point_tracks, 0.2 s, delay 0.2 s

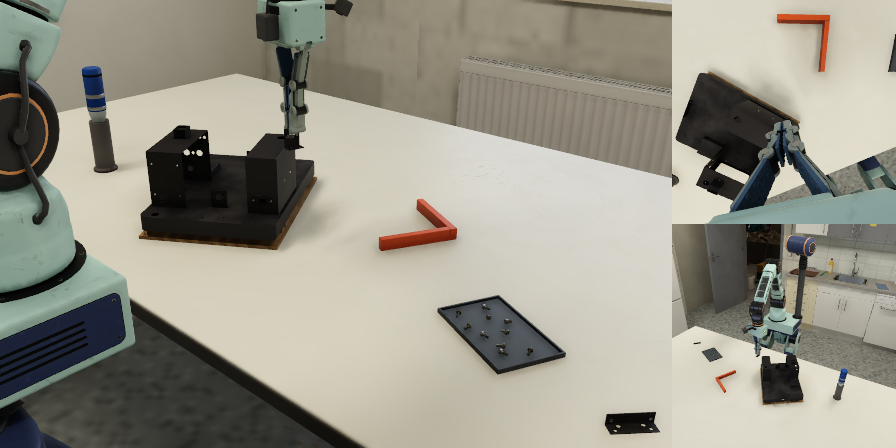R -64 -161 1111, 1 91 42, 57 34 -75, 0. Base. Camera 514, 0 -91 -42
0: (291.0, 40.8, 1.060)
1: (290.3, 117.8, 1.118)
2: (297.1, 120.8, 1.103)
base: (0.000, 0.000, 0.000)

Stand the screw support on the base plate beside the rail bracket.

0: (287.2, 31.6, 1.067)
1: (287.1, 108.4, 1.126)
2: (293.1, 111.4, 1.110)
